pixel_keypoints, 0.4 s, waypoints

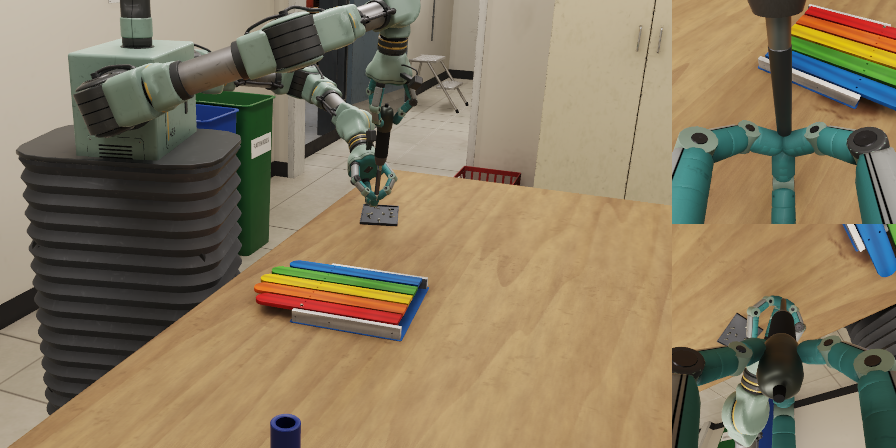R 102 -224 1638, -7 84 54, -100 -4 -7, 28, tips 0 -25 144, 18 10 143, -18 10 143. L 91 -54 1742, 18 79 -59, -79 -24 -56, 0, tips 0 6 133, 7 -5 133, -7 -4 133. Base. Camera 1421, 2 -94 -34

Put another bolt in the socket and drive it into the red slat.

R554263496556343496539342496t499515492i485491492m517488489 L528404500536460500542463500t500497498i495504496m505503496 B500500500
